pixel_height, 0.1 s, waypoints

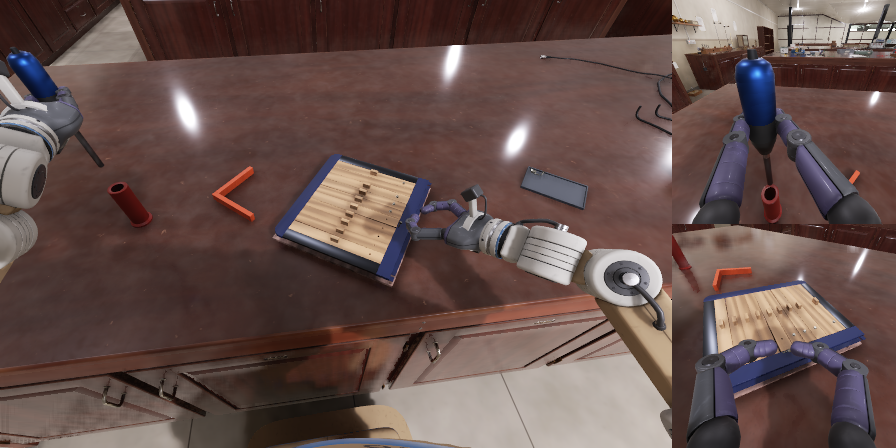R 160 444 397, -59 41 70, 76 0 65, 13, tips 0 -15 130, 0 15 130. L -432 236 469, -30 10 95, 95 -3 30, 20, tips 0 -8 150, 0 -45 156. Base. Head -8 50. Camera 545, 0 77 64, 100 0 0

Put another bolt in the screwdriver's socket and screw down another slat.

R415212101500501499501t500500501i500500500 L066093309500501500485t502449456i498571483 B500501500 E502500
